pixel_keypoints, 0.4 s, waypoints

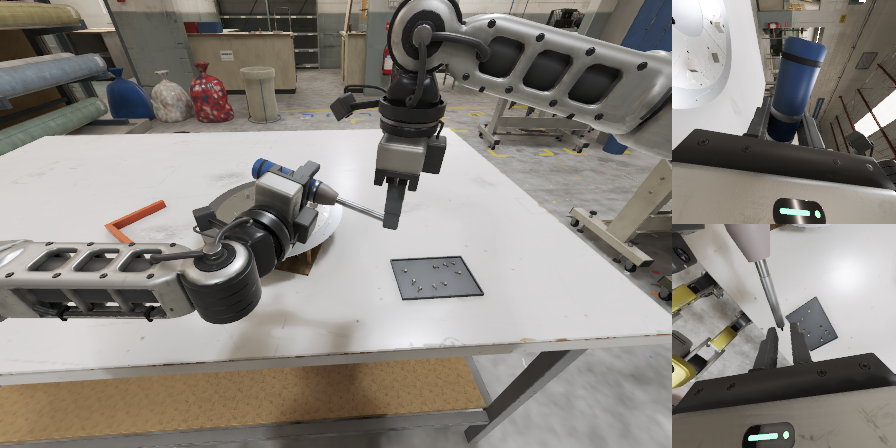R 80 -13 376, -1 79 62, 31 -58 75, 18. L -42 -67 409, 31 -58 75, 23 -72 -65, 34. Base. Head -4 38. Camera 394, 0 -79 -62

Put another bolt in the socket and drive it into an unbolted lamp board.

R580367509563500516563483499 L431493512470419537467435484
